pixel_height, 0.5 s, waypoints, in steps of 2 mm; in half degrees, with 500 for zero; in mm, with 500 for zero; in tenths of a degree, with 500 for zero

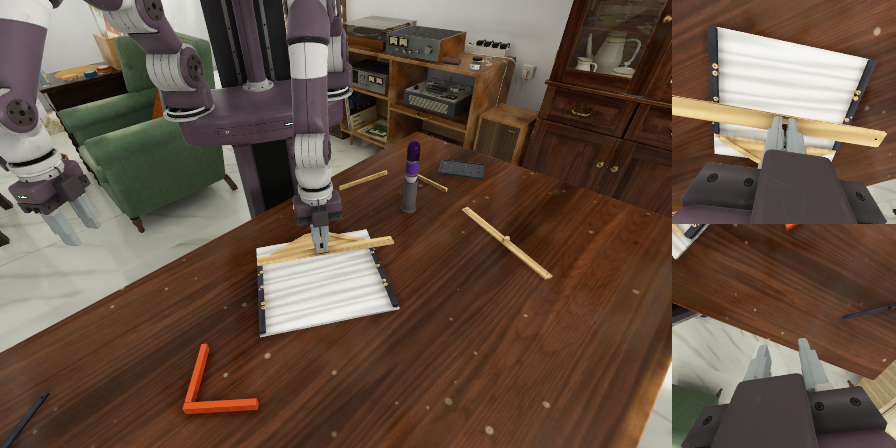R -492 396 504, 1 100 0, -21 0 -98, 39. L -62 534 590, 0 100 -9, -98 -1 -19, 7. Base. Camera 1423, -3 63 78, 100 5 0

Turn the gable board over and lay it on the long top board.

R080229514501500500500 L313265408509499501493 B500500500
